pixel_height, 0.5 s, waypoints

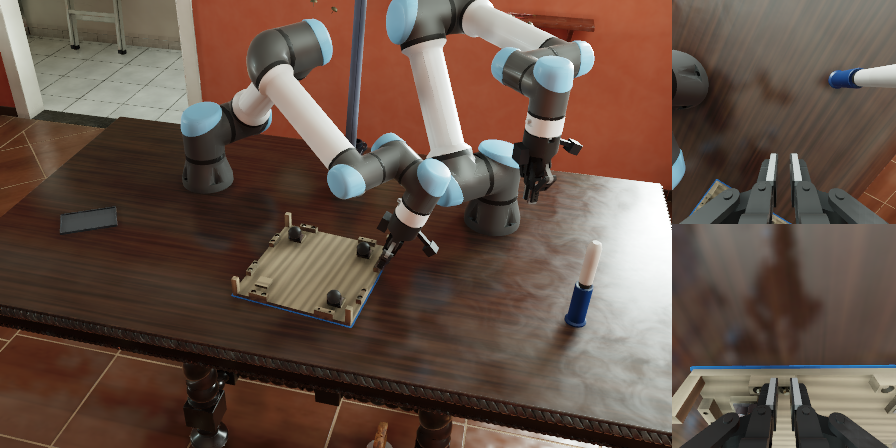R 123 1028 1366, -35 93 13, -37 0 -93, 11. L 433 800 1313, 0 100 1, 27 1 -96, 11. Camera 1075, 0 56 83, 100 -1 0

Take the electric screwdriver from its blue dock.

R380247078499498498500 L551198277500495500540
